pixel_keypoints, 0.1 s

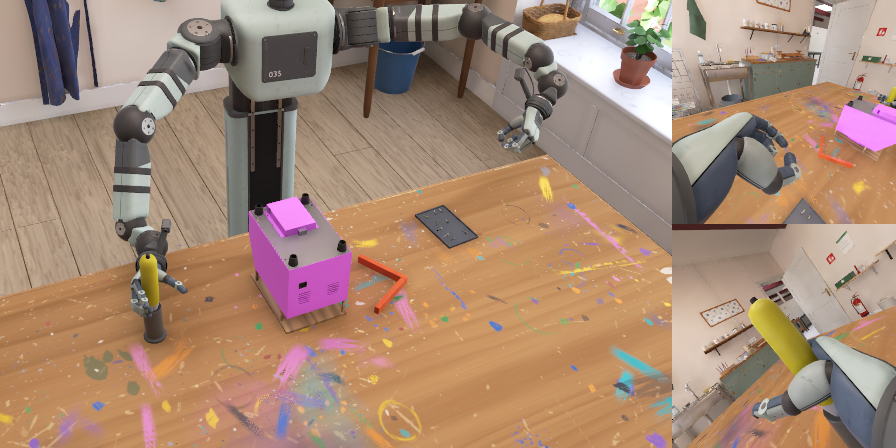R -339 146 1491, 74 44 -52, -66 32 -68, 73, tips 13 -2 104, 18 88 105, 3 81 105, -10 81 102. L 381 -184 1745, -81 52 25, -17 -63 76, 4, tips 15 -27 90, 15 -51 91, 5 -36 62, -9 -34 55. Base. Camera 1218, 7 -77 -63

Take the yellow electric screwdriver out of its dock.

R294565499349594500309624499t500500500i500501499m500500500r500500500 L707338500660377498662384502t500500500i500500500m499500500r500500500 B500500500
